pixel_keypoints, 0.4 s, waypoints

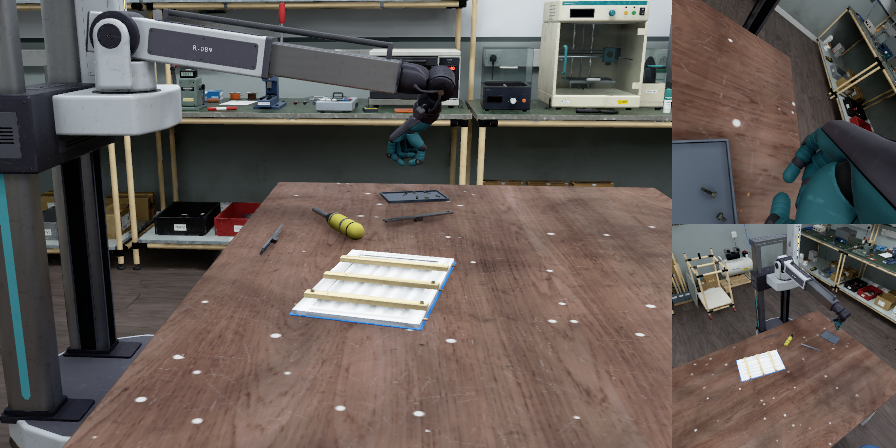R 181 -141 1846, 16 95 27, -79 -5 61, 0, tips 17 34 104, 19 61 104, 6 36 87, -9 31 78, -18 32 70. Base. Camera 1165, 0 -97 -26

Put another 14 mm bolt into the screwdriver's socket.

R568360489579431489571431489t500500499i500500500m500500500r500500500l500500500
